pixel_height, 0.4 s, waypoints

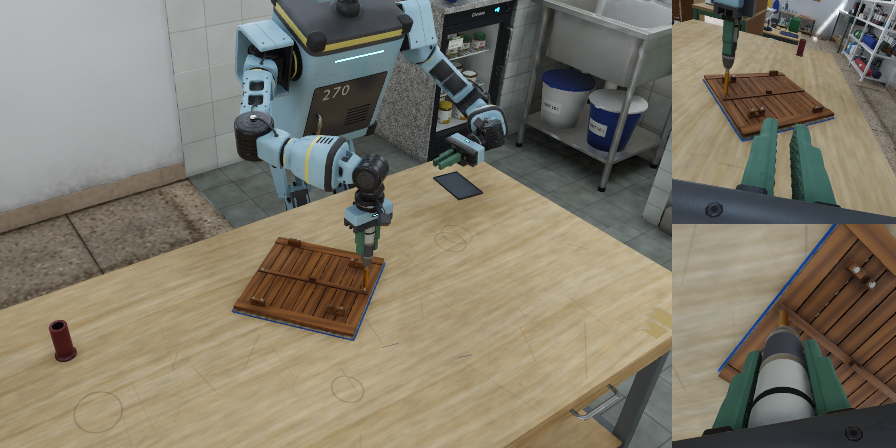R 101 980 1314, 1 100 -1, -82 0 -57, 31. L 315 926 1639, -79 16 -59, -60 0 80, 12. Base. Camera 1143, 1 57 82, 100 -3 0

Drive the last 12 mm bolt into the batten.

R366247159499500500470 L439163216500500500500 B500500500
